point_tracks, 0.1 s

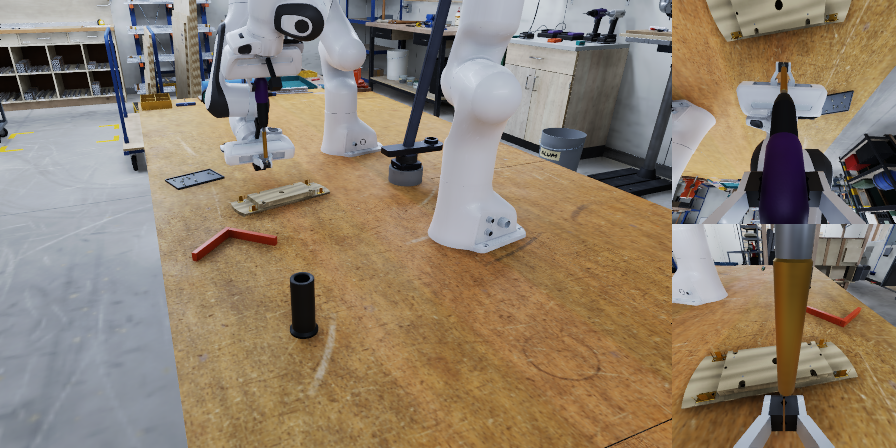R -196 -167 1341, 39 63 -67, -91 17 -37, 2. L -194 -357 1239, -19 65 74, -89 20 -40, 34. Camera 509, 0 -90 -44
0: (253.0, 140.7, 1.421)
1: (268.6, 162.6, 1.345)
2: (261.1, 163.5, 1.337)
10: (263.5, 41.5, 1.151)
11: (249.8, 85.6, 1.228)
12: (269.9, 83.9, 1.250)

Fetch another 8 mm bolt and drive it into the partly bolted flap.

0: (253.0, 140.7, 1.421)
1: (268.3, 162.6, 1.345)
2: (261.4, 163.5, 1.337)
10: (263.9, 41.9, 1.151)
11: (256.5, 85.5, 1.234)
12: (264.0, 84.9, 1.243)
